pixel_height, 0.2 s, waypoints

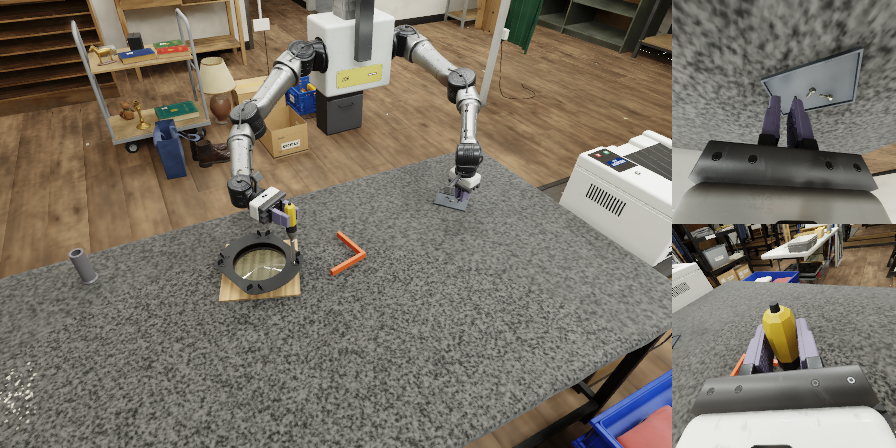R -121 719 880, 83 7 -55, -55 0 -83, 30. L 450 891 1211, 11 99 8, -59 0 81, 12. Base. Camera 942, 0 65 76, 100 0 0

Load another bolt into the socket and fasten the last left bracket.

R289215223500500500470 L460194051496484503496 B500500500
